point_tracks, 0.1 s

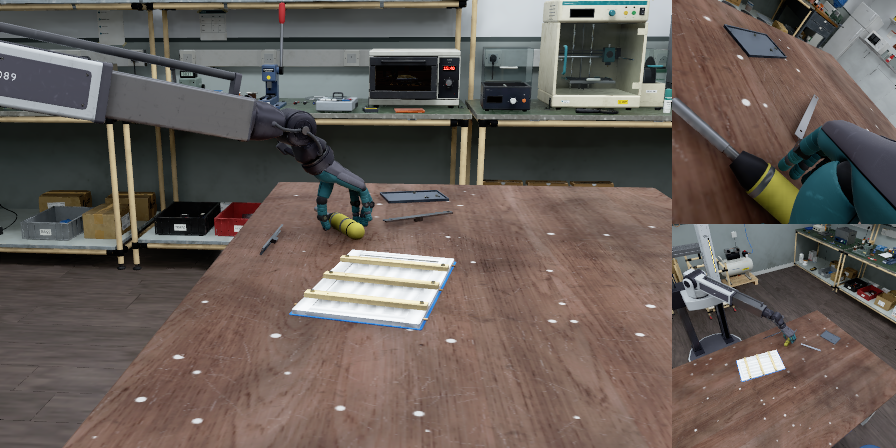R 13 -6 1495, 0 96 27, 88 -13 46, 56, tips 15 12 122, 21 83 123, 4 83 123, -13 83 119, -27 85 106. Base. Camera 1165, 0 -97 -26
0: (341.4, 161.9, 1.463)
1: (324.9, 222.6, 1.478)
2: (357.7, 217.7, 1.513)
3: (0.015, 0.012, 0.122)
4: (0.021, 0.083, 0.123)
5: (0.004, 0.083, 0.123)
6: (-0.013, 0.083, 0.119)
7: (-0.027, 0.085, 0.106)
base: (0.000, 0.000, 0.000)

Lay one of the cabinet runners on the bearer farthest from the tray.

0: (341.4, 155.9, 1.460)
1: (324.7, 216.8, 1.475)
2: (358.0, 212.1, 1.509)
5: (0.004, 0.084, 0.123)
7: (-0.027, 0.085, 0.105)
